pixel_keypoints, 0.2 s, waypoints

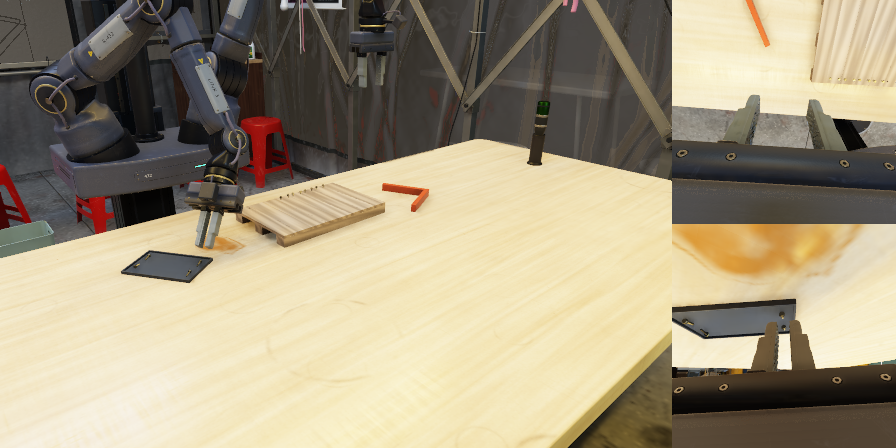R -266 36 1019, -15 94 -30, 97 9 -21, 11. L 91 -368 1292, 0 92 40, -77 25 -58, 48. Base. Camera 477, 0 -92 -40

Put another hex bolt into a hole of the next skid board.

R380449498360529496375531497 L535212500 B500500500
